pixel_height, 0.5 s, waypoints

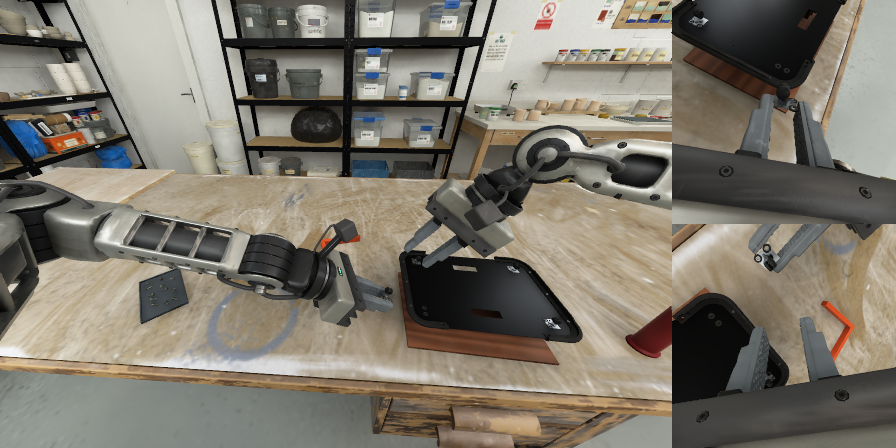R 146 263 302, -49 85 16, -76 -51 40, 30. L 78 332 260, 80 57 16, 19 1 -98, 20. Base. Head 14 34. Camera 480, 0 56 83, 100 0 0

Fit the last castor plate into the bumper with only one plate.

R418256224508440506500 L380297148500500500497 B500500500
